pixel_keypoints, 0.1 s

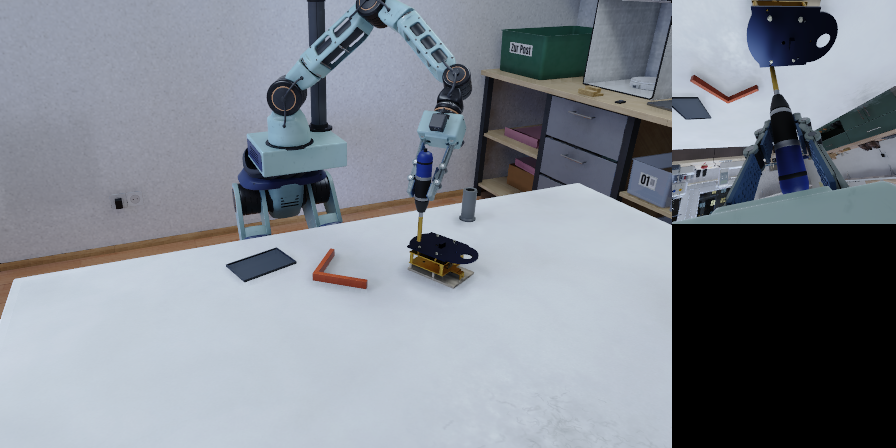R 195 -80 1197, -34 91 -24, 88 21 -43, 34. Base. Camera 663, -1 -90 -43

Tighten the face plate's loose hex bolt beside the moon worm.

R601375501578442498594447503 B500500500
